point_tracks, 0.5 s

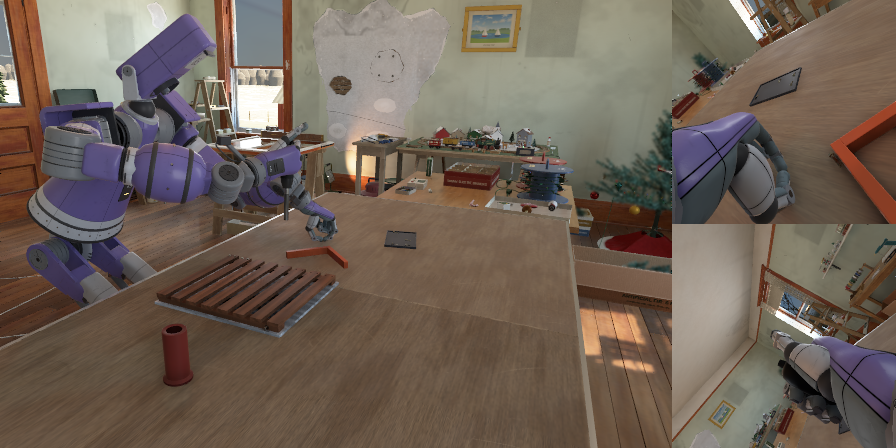R -108 -191 1122, 10 -45 89, 99 -5 -14, 0, tips 66 95 79, 21 34 77, 5 29 64, -11 28 61. L -40 56 1423, 1 95 30, -92 13 -36, 0, tips 18 -39 106, 19 -53 107, 7 -45 63, -10 -43 56. Base. Camera 1237, 2 -96 -29
0: (279.5, 160.1, 1.016)
1: (285.8, 143.7, 1.123)
2: (293.9, 143.2, 1.121)
3: (0.066, 0.095, 0.079)
4: (0.021, 0.034, 0.077)
5: (0.005, 0.029, 0.064)
6: (-0.011, 0.028, 0.061)
10: (321.0, 203.2, 1.386)
11: (318.9, 241.7, 1.419)
12: (325.0, 240.8, 1.426)
13: (0.018, -0.039, 0.106)
14: (0.019, -0.053, 0.107)
15: (0.007, -0.045, 0.063)
16: (-0.010, -0.043, 0.056)
base: (0.000, 0.000, 0.000)

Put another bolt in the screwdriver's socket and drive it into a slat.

0: (279.5, 159.7, 1.015)
1: (285.8, 143.7, 1.123)
2: (293.9, 143.1, 1.121)
3: (0.064, 0.096, 0.079)
4: (0.021, 0.034, 0.073)
5: (0.005, 0.031, 0.061)
6: (-0.011, 0.029, 0.059)
10: (321.6, 201.8, 1.403)
11: (319.4, 239.7, 1.438)
12: (325.9, 239.4, 1.439)
13: (0.018, -0.044, 0.103)
14: (0.020, -0.049, 0.105)
